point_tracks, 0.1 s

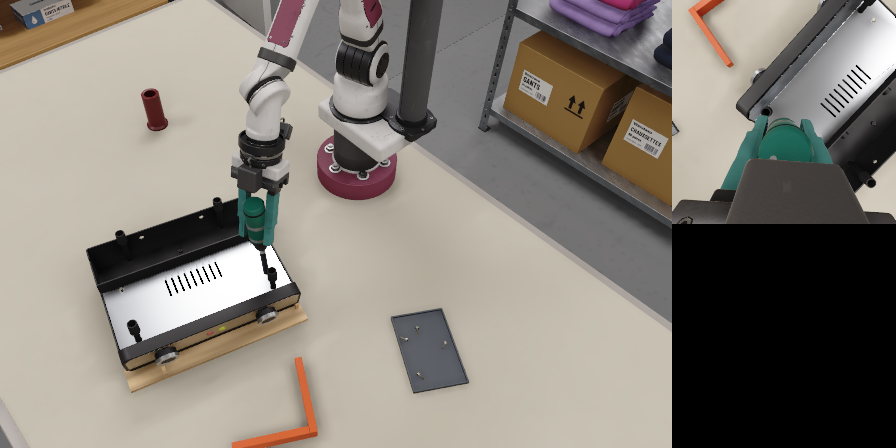R -129 15 1027, -12 83 54, -90 -32 30, 35. Camera 970, 1 -65 -76
0: (259.4, 166.9, 0.962)
1: (270.0, 237.5, 1.019)
2: (241.2, 226.5, 1.035)

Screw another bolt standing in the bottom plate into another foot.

0: (262.3, 164.5, 0.965)
1: (264.9, 232.2, 1.026)
2: (253.3, 229.4, 1.029)
